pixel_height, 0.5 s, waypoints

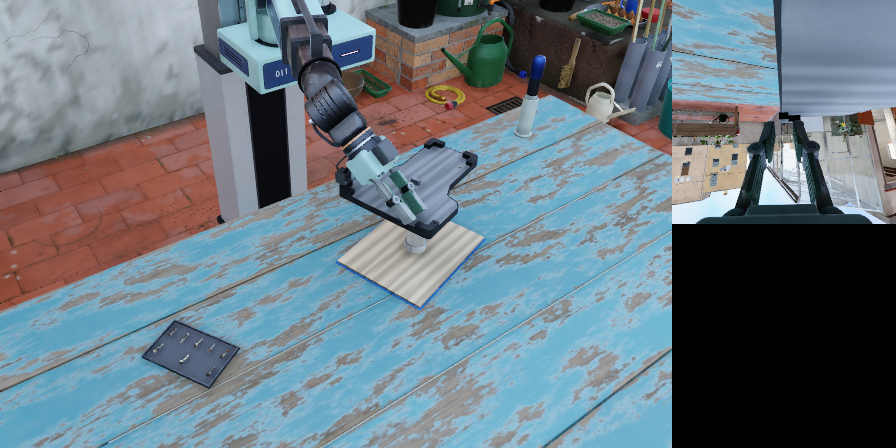R 133 654 808, 62 64 -46, 60 0 80, 23. Base. Camera 878, 0 65 76, 100 0 0

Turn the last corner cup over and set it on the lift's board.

R417217214501500500500
